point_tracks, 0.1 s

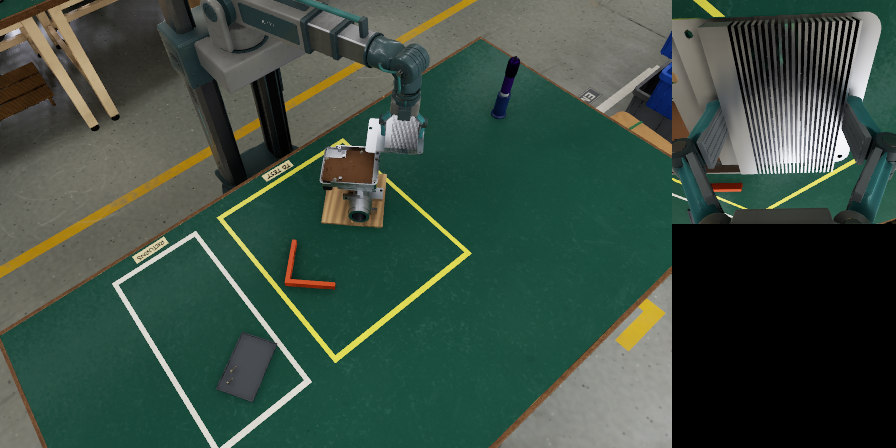R 177 -246 1345, 3 55 84, 99 9 -9, 85. Base. Camera 1185, -5 -55 -84
0: (404.8, 98.1, 1.245)
1: (381.3, 130.3, 1.350)
2: (420.5, 133.2, 1.341)
base: (0.000, 0.000, 0.000)

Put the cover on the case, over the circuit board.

0: (377.6, 101.7, 1.238)
1: (358.3, 134.0, 1.343)
2: (393.8, 136.5, 1.334)
